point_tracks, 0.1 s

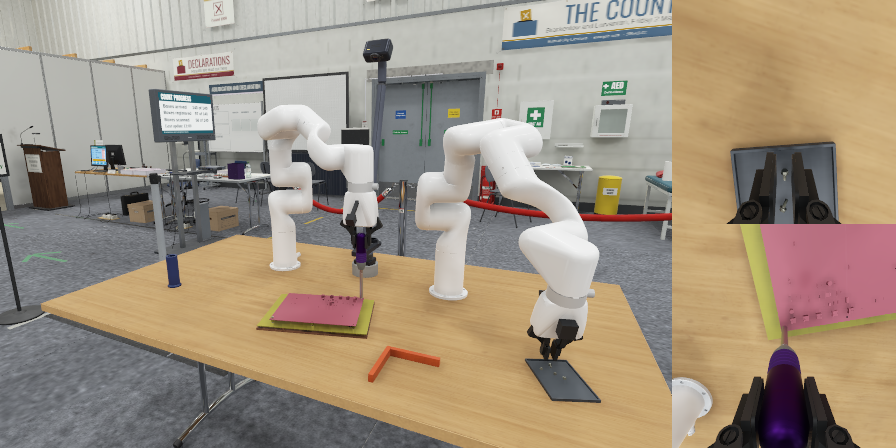R 77 48 1226, 2 97 23, -93 -6 35, 31. L 499 290 936, 5 88 47, 99 3 -15, 12. Camera 547, -1 -97 -23
0: (359.9, 199.8, 1.198)
1: (368.3, 239.3, 1.217)
2: (352.2, 238.0, 1.235)
10: (561.0, 307.2, 0.880)
11: (557.2, 348.1, 0.934)
12: (542.4, 347.0, 0.939)

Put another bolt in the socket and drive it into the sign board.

0: (359.6, 201.0, 1.200)
1: (363.3, 240.0, 1.223)
2: (357.0, 239.5, 1.230)
10: (561.0, 307.1, 0.880)
11: (557.2, 348.1, 0.934)
12: (542.4, 347.0, 0.938)
